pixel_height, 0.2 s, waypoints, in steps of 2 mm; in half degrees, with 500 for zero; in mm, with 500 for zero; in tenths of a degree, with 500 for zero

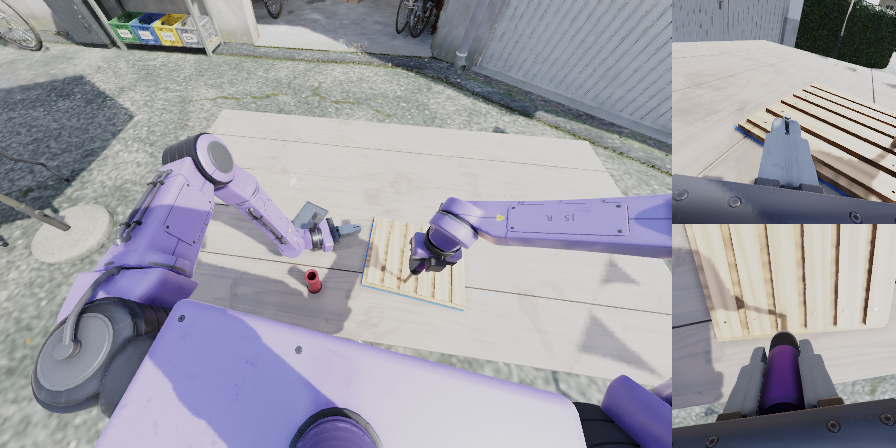R 215 546 200, 0 100 0, 99 0 -16, 30. L 67 636 355, 95 12 29, 29 0 -96, 2. Base. Camera 1471, 0 86 51, 100 0 0

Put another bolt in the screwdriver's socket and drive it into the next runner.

R419264461500500500491 L356228417500500500498 B500500500
